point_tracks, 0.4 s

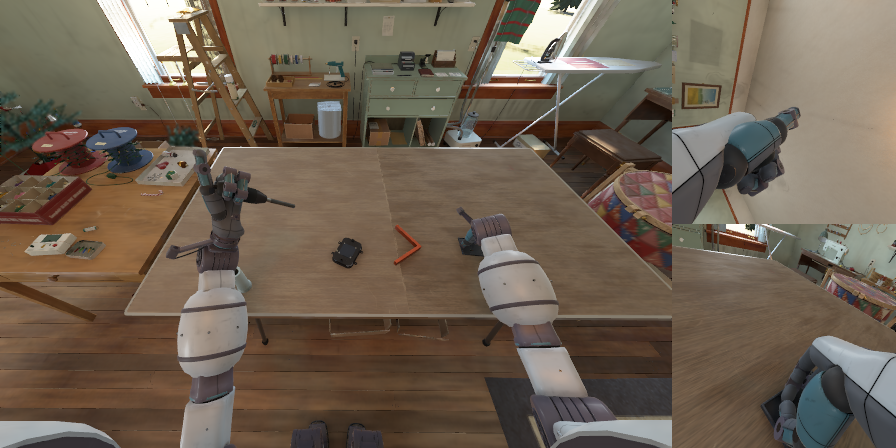R 519 76 889, -12 51 85, 89 -32 32, 0, tips 24 49 132, 28 68 134, 9 56 79. L -181 -81 426, 64 -23 -73, 4 96 -27, 0, tips 87 -116 98, 31 -47 93, 7 -45 86. Base. Head 0 50. Camera 1492, 0 -64 -77
0: (486.7, 227.1, 0.786)
1: (463.9, 242.9, 0.886)
2: (467.5, 241.2, 0.892)
3: (0.024, 0.049, 0.132)
4: (0.028, 0.068, 0.134)
5: (0.009, 0.056, 0.079)
10: (222.9, 199.8, 0.514)
11: (239.7, 185.3, 0.423)
12: (240.4, 175.7, 0.429)
13: (0.087, -0.116, 0.098)
14: (0.031, -0.047, 0.093)
15: (0.007, -0.045, 0.086)
base: (0.000, 0.000, 0.000)
head: (0.000, 0.874)

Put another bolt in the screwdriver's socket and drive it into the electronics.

0: (486.9, 227.1, 0.786)
1: (463.9, 243.1, 0.885)
2: (467.6, 241.3, 0.892)
3: (0.025, 0.052, 0.131)
4: (0.028, 0.066, 0.133)
10: (223.0, 199.3, 0.514)
11: (239.9, 185.0, 0.423)
12: (240.6, 175.4, 0.428)
13: (0.083, -0.118, 0.098)
14: (0.032, -0.048, 0.088)
15: (0.007, -0.047, 0.082)
head: (0.002, 0.876)
